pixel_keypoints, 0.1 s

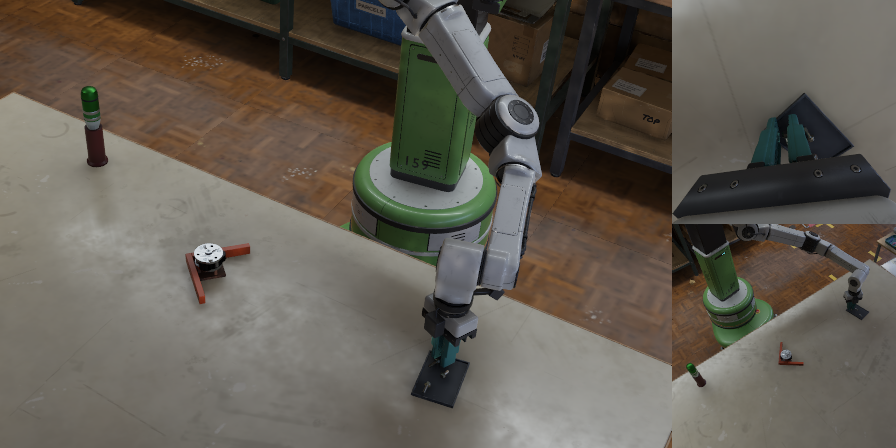R 197 239 1835, -5 78 63, 57 54 -62, 15. Base. Camera 1349, 5 -78 -63

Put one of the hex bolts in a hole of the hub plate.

R614622500603688498609698503
